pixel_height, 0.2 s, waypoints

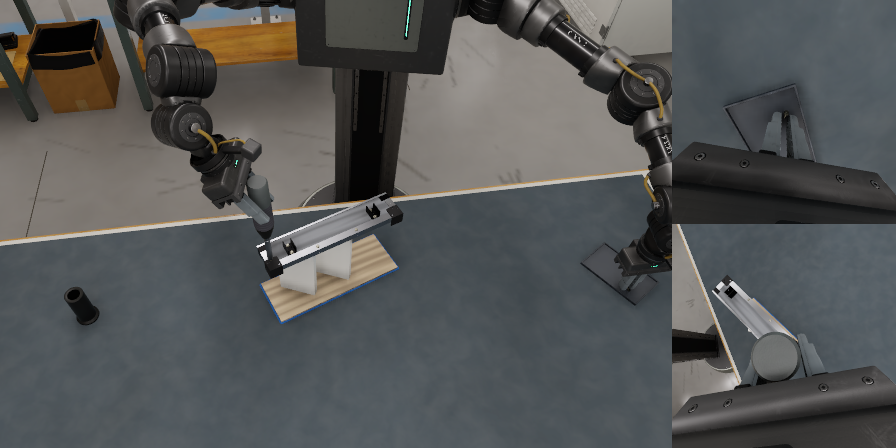R -123 750 629, 52 85 -6, -10 -1 -99, 37. L 675 1084 684, 0 100 0, -99 0 -14, 9. Base. Camera 1099, 0 78 62, 100 -1 0

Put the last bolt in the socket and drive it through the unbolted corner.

R262207349501500500490 L627283013500500500501 B500500500
